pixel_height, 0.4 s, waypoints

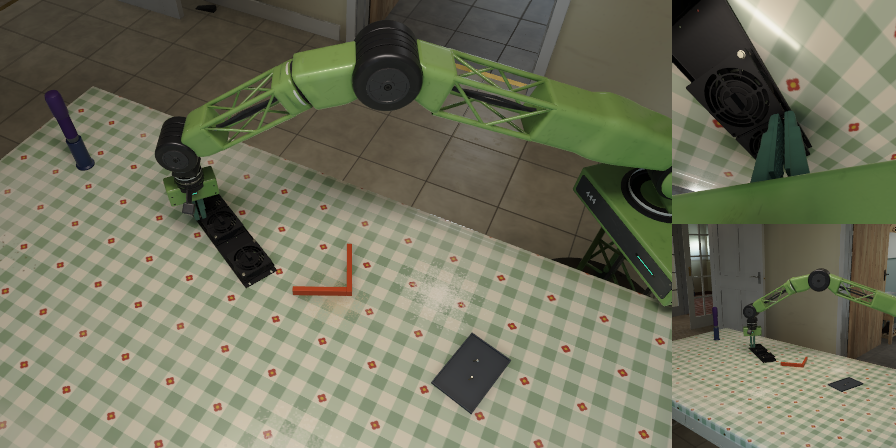R -326 1061 869, 0 100 0, -93 0 -37, 5. Base. Camera 1084, 0 78 63, 100 0 0

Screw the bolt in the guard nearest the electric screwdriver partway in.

R199217022500578500495
